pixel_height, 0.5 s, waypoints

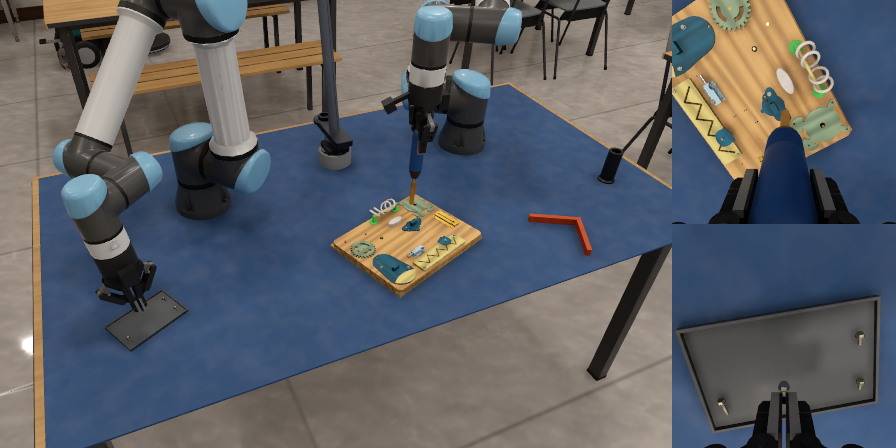R -411 859 805, 13 99 -1, 75 -9 66, 2. L 199 661 1132, 0 100 0, -22 0 98, 32. Camera 925, 0 63 78, 100 -1 0

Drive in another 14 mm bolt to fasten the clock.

R191276074552544501498 L382135294500568500468
